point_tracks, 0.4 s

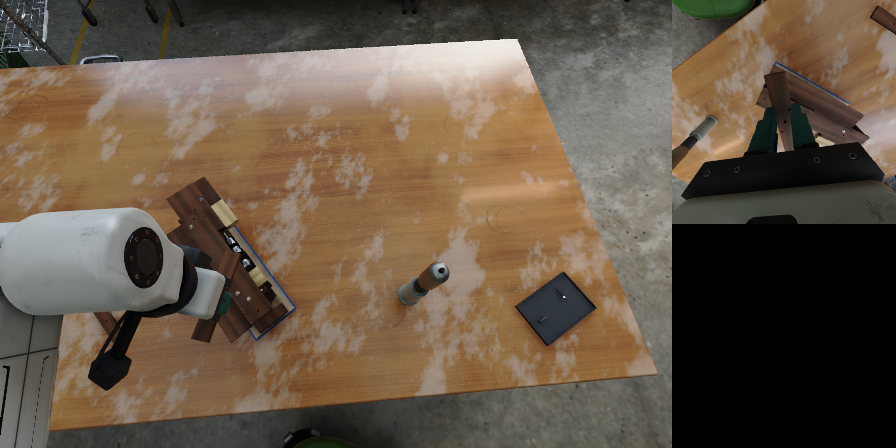R -175 108 440, 0 36 93, -98 -20 8, 23. Base. Head 20 68. Camera 705, 0 -37 -93
0: (168.0, 284.1, 0.328)
1: (225.3, 302.7, 0.438)
2: (196.5, 296.0, 0.441)
base: (0.000, 0.000, 0.000)
head: (0.349, 1.188)

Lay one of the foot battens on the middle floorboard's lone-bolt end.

0: (162.5, 248.6, 0.356)
1: (209.9, 268.3, 0.469)
2: (196.8, 273.9, 0.466)
